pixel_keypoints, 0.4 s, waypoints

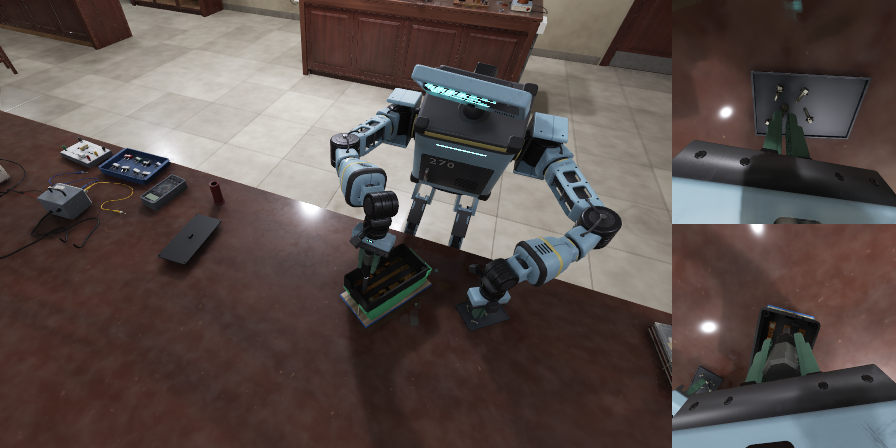R 90 121 989, -11 81 57, -88 -35 32, 29. L 454 287 1099, -1 70 72, 99 -8 9, 7. Base. Camera 1009, 1 -70 -72

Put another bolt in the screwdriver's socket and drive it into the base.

R537514504536568506523560502 L651602507644632507633633506 B500500500
